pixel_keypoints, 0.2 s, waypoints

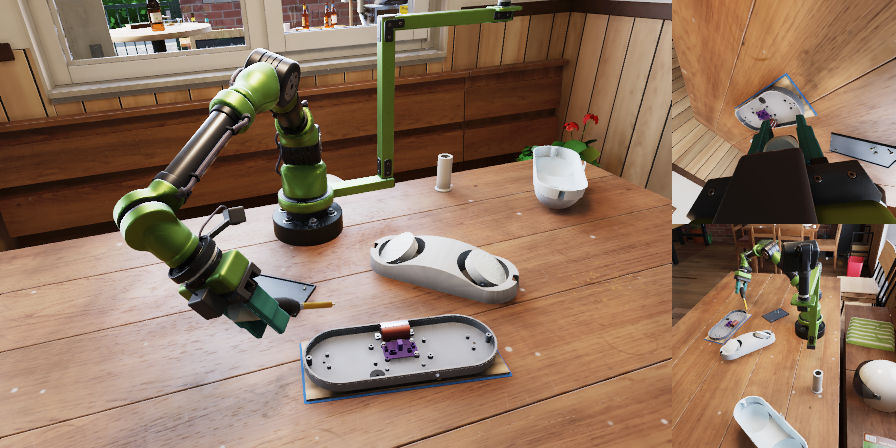R -95 139 643, 60 66 46, -76 29 58, 35. Camera 556, -5 -87 -49

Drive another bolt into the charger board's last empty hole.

R386558471453638489442645453
